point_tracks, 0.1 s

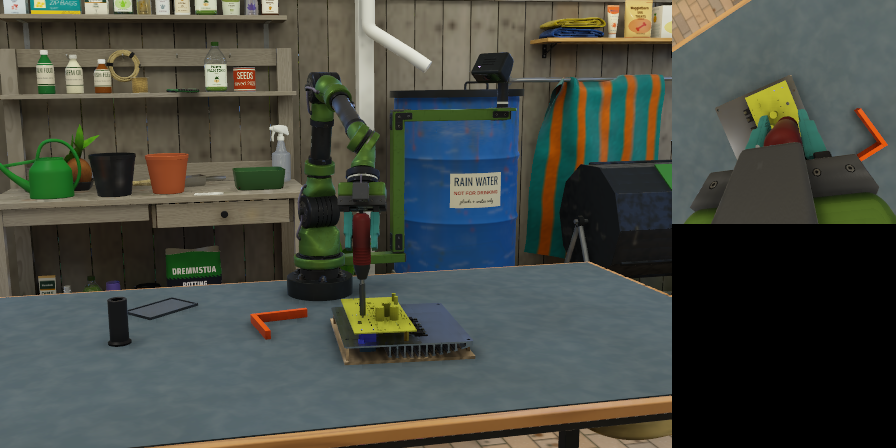R 51 39 1501, -3 97 -26, -99 0 12, 40. Camera 510, -1 -98 -17
0: (361.5, 185.4, 1.532)
1: (375.5, 242.6, 1.497)
2: (345.4, 242.7, 1.504)

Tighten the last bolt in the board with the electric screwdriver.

0: (361.3, 187.7, 1.532)
1: (365.2, 245.0, 1.500)
2: (355.0, 244.9, 1.502)
